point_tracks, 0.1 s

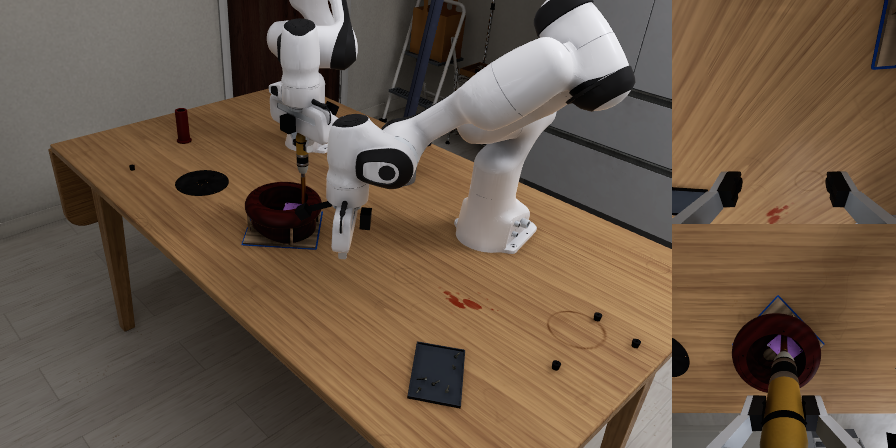R -81 -194 1492, -1 84 54, 66 41 -63, 29. L 20 38 1344, -3 85 53, 14 -52 84, 71. Camera 859, 3 -85 -53
0: (300.2, 95.2, 1.427)
1: (294.8, 139.2, 1.507)
2: (307.7, 146.0, 1.476)
10: (346.5, 192.3, 1.281)
11: (346.9, 229.6, 1.382)
12: (341.8, 252.3, 1.306)

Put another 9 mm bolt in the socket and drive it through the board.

0: (300.1, 95.5, 1.427)
1: (298.6, 141.4, 1.498)
2: (303.8, 144.2, 1.486)
10: (346.6, 192.3, 1.281)
11: (346.9, 229.6, 1.382)
12: (341.8, 252.3, 1.306)
